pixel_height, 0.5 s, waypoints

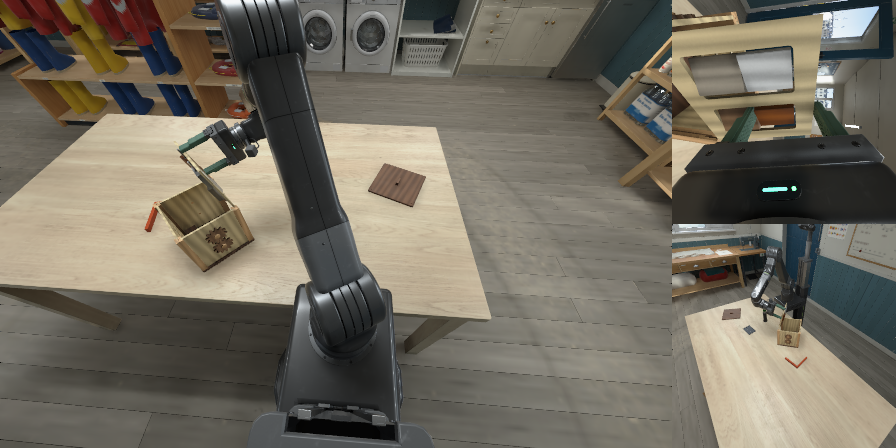R -384 445 544, -85 22 -48, -17 -97 -15, 83. Base. Camera 742, 0 81 59, 100 0 0

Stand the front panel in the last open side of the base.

R206156293483500519484 B500500500
